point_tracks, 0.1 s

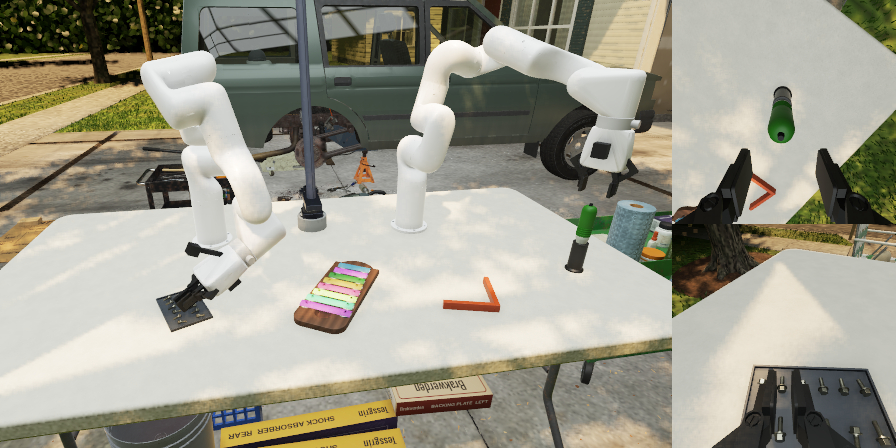R -346 174 965, -72 63 -28, -58 -34 74, 14. L 673 -98 1068, 0 91 41, 64 31 -70, 60. Camera 1360, 0 -91 -41
0: (227.3, 263.5, 0.999)
1: (188.7, 301.0, 0.952)
2: (184.1, 294.2, 0.977)
10: (608.8, 138.6, 1.019)
11: (613.4, 188.9, 1.040)
12: (579.8, 181.2, 1.096)

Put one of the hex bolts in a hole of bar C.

0: (227.2, 263.8, 0.999)
1: (188.6, 301.3, 0.952)
2: (184.0, 294.5, 0.977)
10: (607.8, 142.9, 1.024)
11: (612.5, 192.9, 1.045)
12: (579.2, 185.0, 1.101)
